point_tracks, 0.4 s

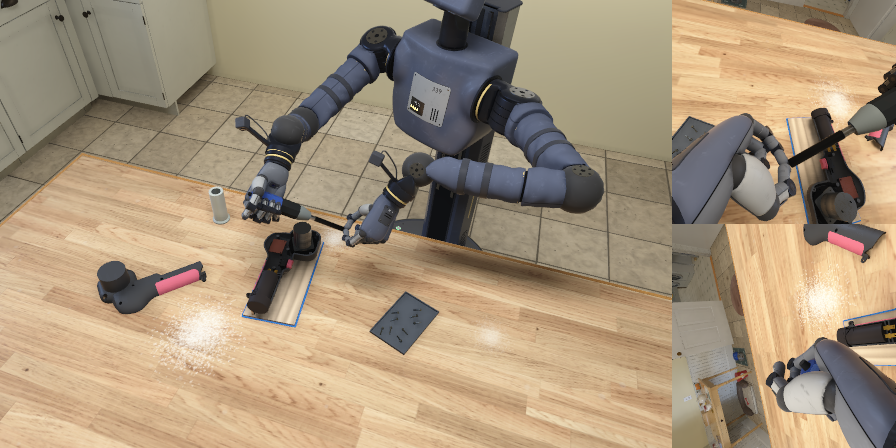R -153 -10 1036, 13 66 -74, -58 66 48, 0, tips 37 64 103, 20 39 69, 5 37 69, -9 34 68, -22 32 67. L 19 18 1180, -67 24 71, 16 -88 45, 0, tips 18 -39 106, 19 -52 107, 6 -45 62, -10 -43 56, -22 -42 51. Base. Camera 1016, 0 -71 -70
0: (257.1, 181.9, 1.125)
1: (260.8, 214.8, 1.031)
2: (255.7, 221.4, 1.041)
3: (0.037, 0.064, 0.103)
4: (0.020, 0.039, 0.069)
5: (0.005, 0.037, 0.069)
6: (-0.009, 0.034, 0.068)
7: (-0.022, 0.032, 0.067)
10: (381.8, 217.9, 1.095)
11: (343.9, 227.1, 1.184)
12: (342.5, 234.9, 1.175)
13: (0.018, -0.039, 0.106)
14: (0.019, -0.052, 0.107)
15: (0.006, -0.045, 0.062)
16: (-0.010, -0.043, 0.056)
17: (-0.022, -0.042, 0.051)
base: (0.000, 0.000, 0.000)

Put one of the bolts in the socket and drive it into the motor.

0: (257.4, 181.2, 1.124)
1: (260.9, 214.3, 1.031)
2: (255.8, 220.9, 1.041)
3: (0.033, 0.074, 0.097)
4: (0.020, 0.045, 0.051)
5: (0.005, 0.044, 0.051)
6: (-0.010, 0.040, 0.047)
7: (-0.022, 0.039, 0.045)
10: (381.8, 217.8, 1.095)
11: (344.0, 226.2, 1.185)
12: (342.4, 235.5, 1.175)
13: (0.018, -0.034, 0.106)
14: (0.018, -0.060, 0.107)
15: (0.006, -0.042, 0.066)
16: (-0.010, -0.039, 0.060)
17: (-0.021, -0.039, 0.054)
